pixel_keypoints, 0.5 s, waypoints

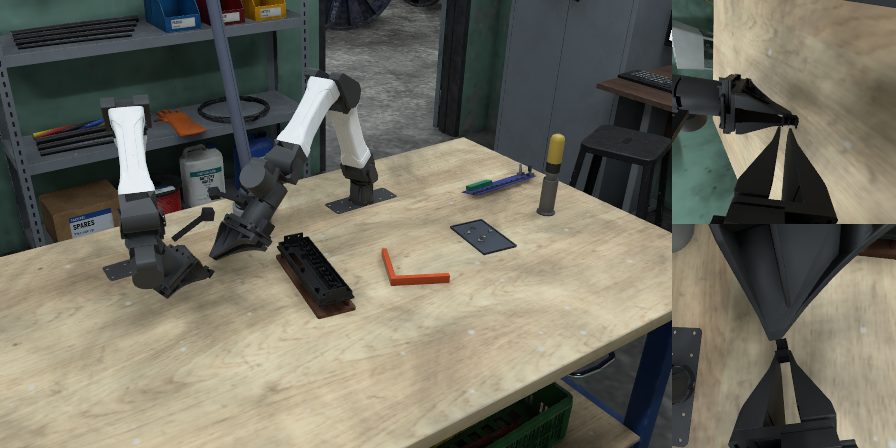R -283 103 1482, 35 58 73, 72 34 -61, 13. L -258 64 1490, -51 85 -15, 46 42 78, 10. Camera 853, 0 -88 -48

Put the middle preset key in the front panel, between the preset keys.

R338524500363568499371574501 L404485498378560498369552498
